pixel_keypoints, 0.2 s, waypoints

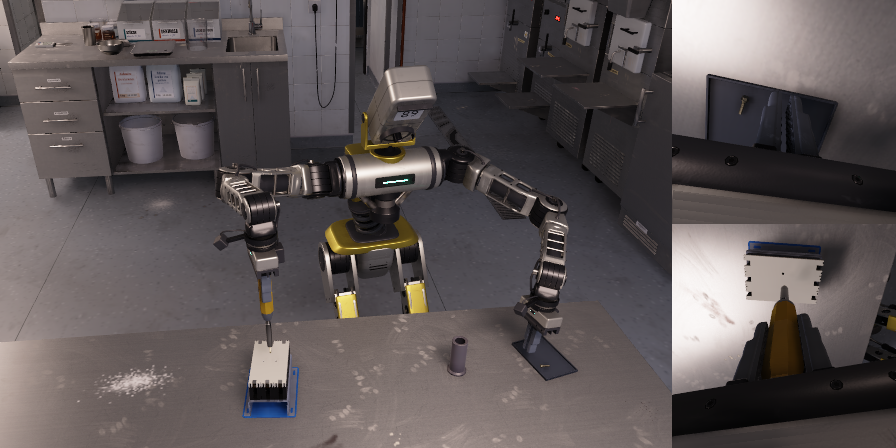R -157 150 1389, 0 87 49, -30 -47 83, 28. L 494 312 1611, -12 90 42, -35 -43 83, 7. Base. Camera 1864, 0 -87 -49

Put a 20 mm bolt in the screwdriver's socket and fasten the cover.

R420535501425609509422601492 L714630486700682492708695488 B500500500
